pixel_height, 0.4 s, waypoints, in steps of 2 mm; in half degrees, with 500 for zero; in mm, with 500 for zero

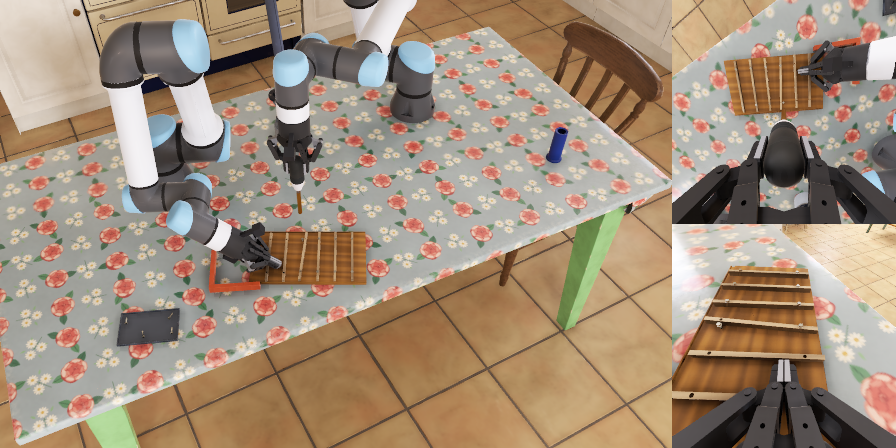R -188 1358 1125, 77 64 0, 1 -1 -100, 0. L -112 1095 1213, -1 100 -4, -100 -1 9, 35. Camera 2151, -1 73 68, 100 1 0

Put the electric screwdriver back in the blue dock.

R271261395500500501500 L295164529500500500490
